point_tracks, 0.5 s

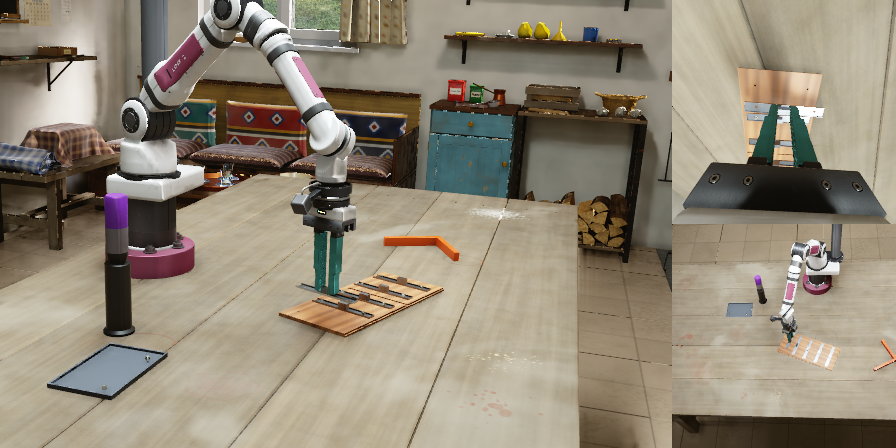R -15 101 1317, -4 97 26, -78 -19 59, 17. Camera 1242, 4 -97 -25
0: (328.5, 213.5, 1.286)
1: (334.6, 286.4, 1.307)
2: (317.3, 281.2, 1.328)

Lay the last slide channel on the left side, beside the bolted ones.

0: (326.8, 223.9, 1.278)
1: (329.1, 296.1, 1.302)
2: (319.5, 293.3, 1.313)
